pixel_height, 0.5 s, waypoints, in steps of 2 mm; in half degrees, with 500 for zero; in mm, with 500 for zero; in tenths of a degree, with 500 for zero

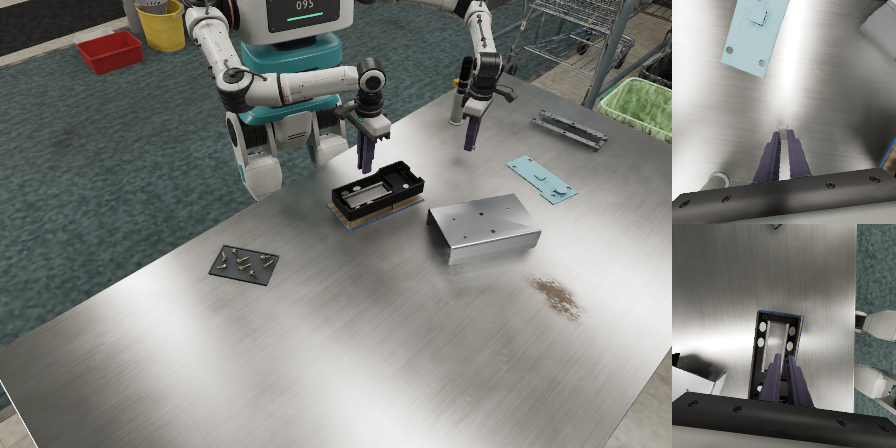R 83 855 1077, -1 100 0, -51 0 86, 11. L 409 938 1290, 0 100 0, -49 0 -87, 13. Base. Camera 1745, 1 70 71, 100 -1 0

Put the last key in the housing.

R364165446500500500500 L462145410484527500493
